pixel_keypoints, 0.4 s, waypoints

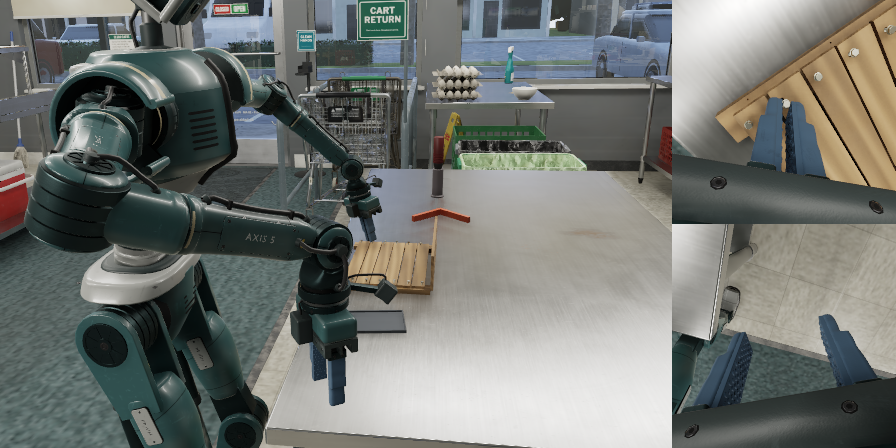R -12 221 856, 3 95 32, 38 29 -88, 56. L 99 35 1756, 26 91 31, 55 13 -83, 5. Base. Camera 631, -2 -95 -32

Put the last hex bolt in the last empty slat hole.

R488619501481715501501756501 L524460502536518504533517500 B500500500
